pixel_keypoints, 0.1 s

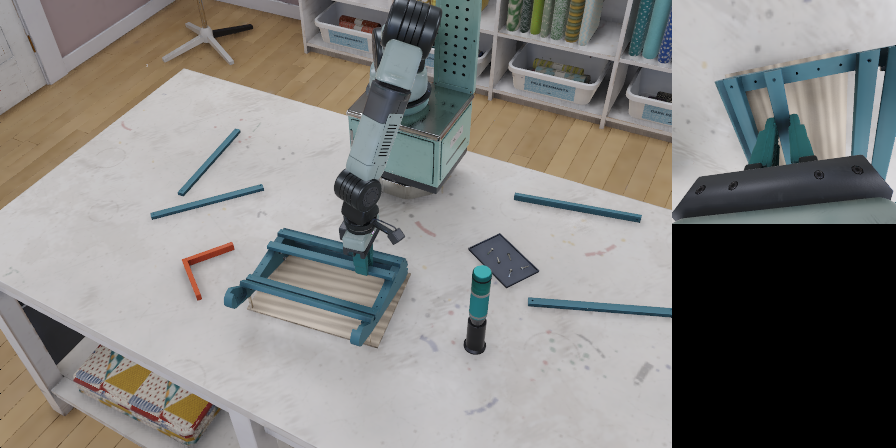R 62 91 1577, 8 72 69, -39 66 -64, 18. Camera 1272, -7 -72 -69

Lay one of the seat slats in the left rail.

R524503500528557496525565504
